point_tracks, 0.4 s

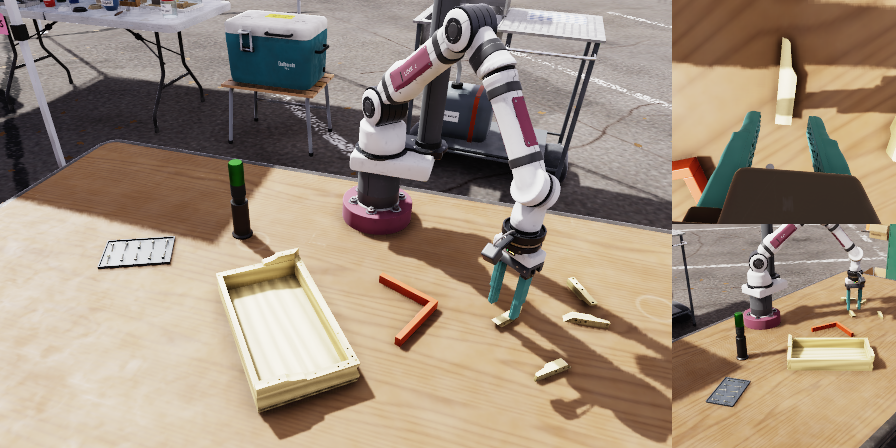R 308 147 929, -2 83 56, 53 48 -70, 38. Camera 688, 2 -83 -56
0: (517.1, 250.7, 0.862)
1: (491.1, 294.1, 0.949)
2: (515.4, 312.6, 0.909)

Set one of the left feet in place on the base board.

0: (513.2, 264.7, 0.879)
1: (488.1, 306.1, 0.966)
2: (511.7, 324.9, 0.926)
